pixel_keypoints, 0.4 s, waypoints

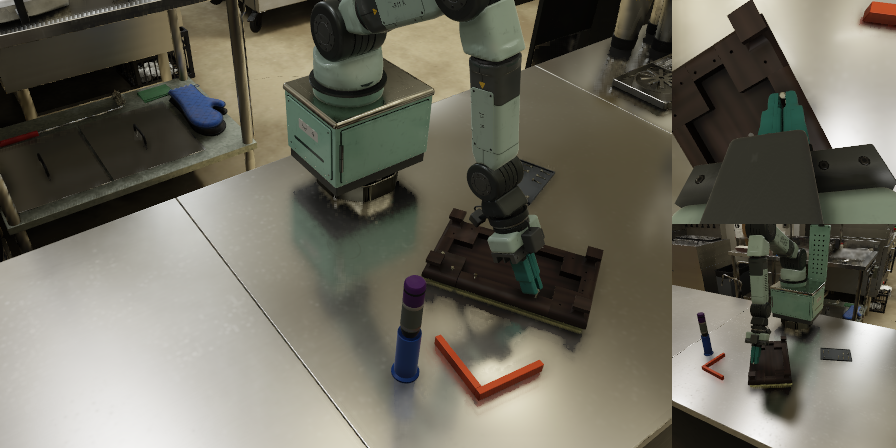R 358 112 1139, 37 88 29, -70 47 -53, 6. Camera 882, 0 -76 -65

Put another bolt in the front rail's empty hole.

R673505501695586499689595502
